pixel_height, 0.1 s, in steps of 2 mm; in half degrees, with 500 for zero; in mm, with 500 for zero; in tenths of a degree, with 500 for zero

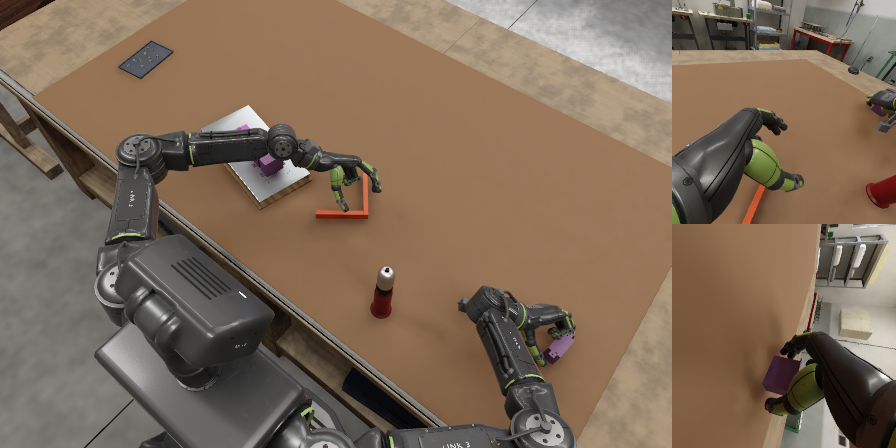R 459 1080 388, 52 64 -56, 73 0 68, 73, tips 15 3 124, 24 90 125, 7 91 125, -10 40 66, -21 39 59. L 52 988 715, 43 71 -56, -80 1 -59, 75, tips 15 -2 124, 24 -92 126, 7 -92 125, -10 -40 66, -21 -39 59. Base. Camera 1863, 0 84 54, 100 0 0

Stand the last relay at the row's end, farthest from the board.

R553345392500500500489t500506500i500494500m500495500r500500500l500500500 Lt500500500i500500500m500500500r500500500l500500500 B500500500
